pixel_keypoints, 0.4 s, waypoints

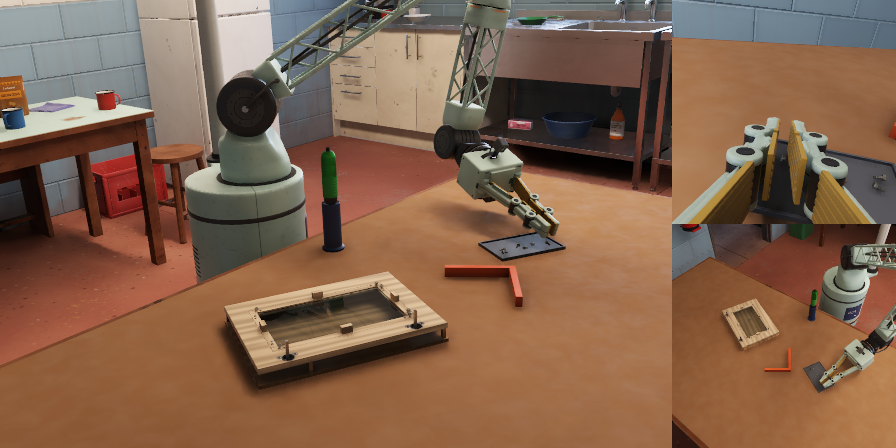R 435 1 1458, 42 59 -69, -90 19 -39, 11. Base. Camera 574, -5 -94 -35

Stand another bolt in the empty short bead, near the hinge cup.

R670462504709508505697513505 B500500500
